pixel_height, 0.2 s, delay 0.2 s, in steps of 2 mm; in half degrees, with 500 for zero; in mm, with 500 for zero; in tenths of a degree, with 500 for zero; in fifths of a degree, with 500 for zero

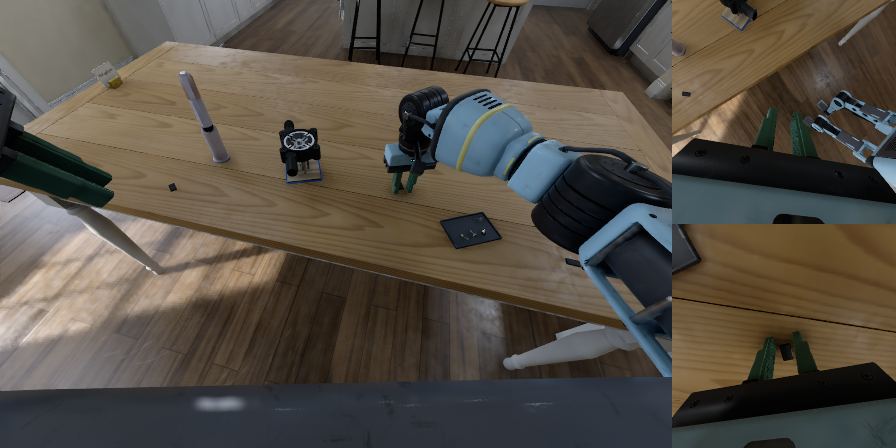R 171 474 458, 1 100 -4, -99 1 -13, 26. L -261 198 194, 36 91 22, 52 0 -86, 20. Base. Head -1 54. Camera 1246, 0 81 59, 100 0 0

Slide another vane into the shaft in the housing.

R401187386500500500483 B500500500
